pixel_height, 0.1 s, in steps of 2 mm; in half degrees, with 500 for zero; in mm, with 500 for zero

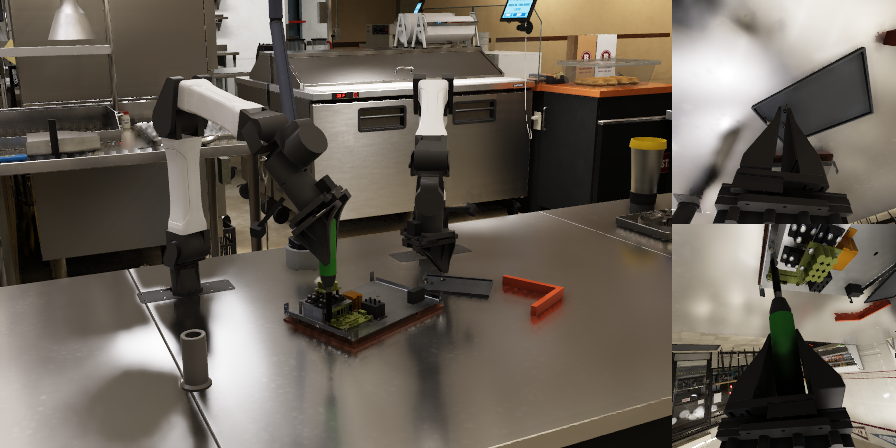R -23 397 1231, 61 77 -19, 31 -1 95, 30. L 226 515 1508, -1 100 -1, 51 -1 -86, 9. Camera 1307, 0 26 96, 100 2 0

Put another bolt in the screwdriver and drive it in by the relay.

R326256455500500500490 L443264397500474500500
